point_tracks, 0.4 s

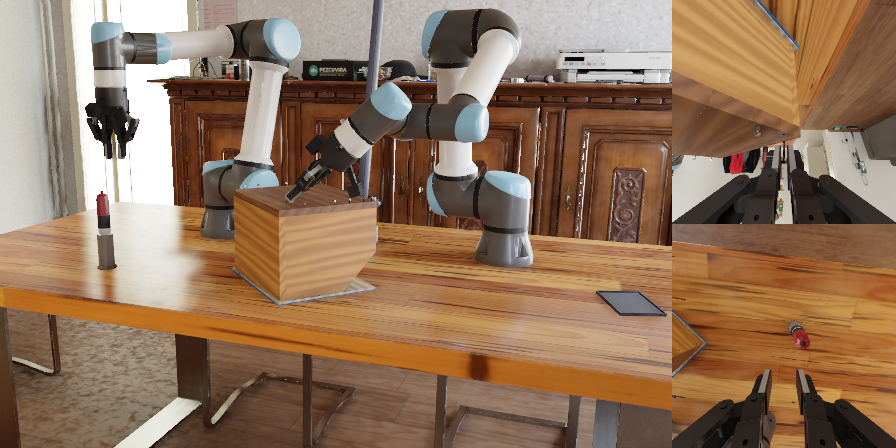R -542 -184 1676, 0 98 22, -97 -6 23, 27. L -82 -68 1433, -70 62 35, -29 20 -94, 6. Camera 491, 0 -98 -22
0: (110.6, 98.2, 1.651)
1: (122.5, 148.2, 1.671)
2: (105.2, 147.6, 1.682)
10: (335.9, 152.6, 1.391)
11: (293.7, 191.4, 1.421)
12: (298.0, 189.4, 1.445)

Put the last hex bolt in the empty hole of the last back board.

0: (110.5, 98.2, 1.651)
1: (122.5, 148.1, 1.671)
2: (105.2, 147.6, 1.682)
10: (337.2, 155.5, 1.392)
11: (295.1, 194.1, 1.423)
12: (299.2, 192.2, 1.446)
